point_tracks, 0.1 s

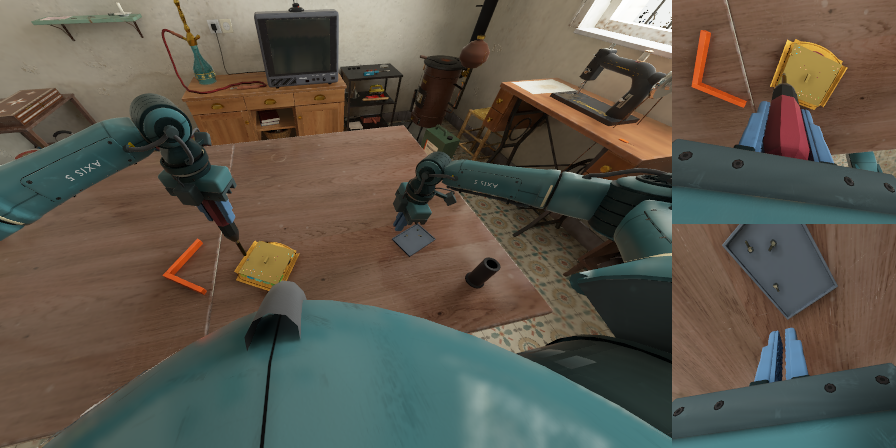R 185 4 662, -16 61 77, 15 79 -59, 6. L -252 -18 488, 0 63 78, 99 11 -9, 33. Base. Camera 581, 0 -63 -77
0: (415.3, 195.6, 0.569)
1: (396.3, 220.9, 0.669)
2: (399.0, 227.8, 0.654)
10: (191.5, 170.0, 0.394)
11: (230.8, 215.9, 0.486)
12: (207.7, 213.2, 0.491)
base: (0.000, 0.000, 0.000)

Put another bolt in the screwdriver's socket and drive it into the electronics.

0: (425.0, 194.5, 0.574)
1: (408.7, 219.6, 0.677)
2: (409.3, 226.9, 0.659)
10: (191.1, 169.4, 0.393)
11: (223.3, 214.7, 0.486)
12: (214.6, 213.7, 0.488)
